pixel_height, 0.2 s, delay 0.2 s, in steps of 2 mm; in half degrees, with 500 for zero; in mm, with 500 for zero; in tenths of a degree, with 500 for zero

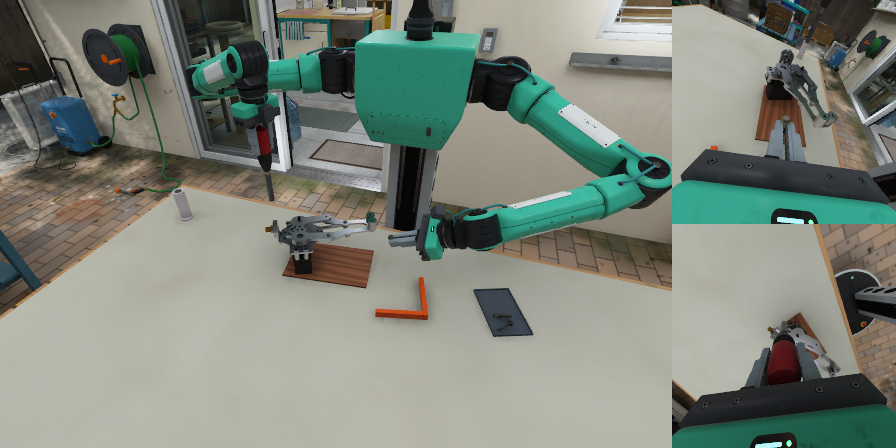R -198 394 844, 1 100 0, 62 0 79, 37. L 133 583 687, -83 42 36, 31 -19 93, 5. Base. Camera 1510, -2 61 79, 100 3 0

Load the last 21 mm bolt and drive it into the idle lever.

R293149564500432500463 L376232474493507526496 B500500500
